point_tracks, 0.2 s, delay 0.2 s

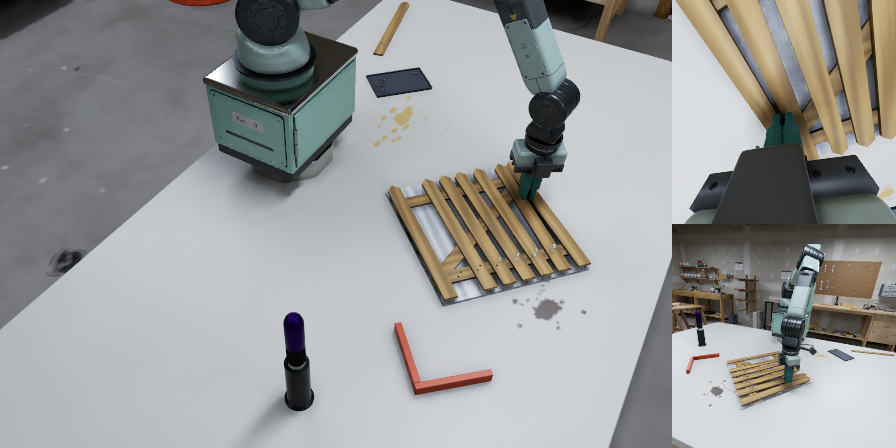R 396 -68 1345, -1 68 73, -100 2 -3, 5. Camera 958, 0 -69 -72
0: (539.9, 145.5, 1.258)
1: (532.2, 190.1, 1.346)
2: (520.0, 190.2, 1.345)

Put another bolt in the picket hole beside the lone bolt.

0: (542.0, 137.5, 1.244)
1: (534.2, 183.0, 1.331)
2: (521.7, 183.2, 1.331)
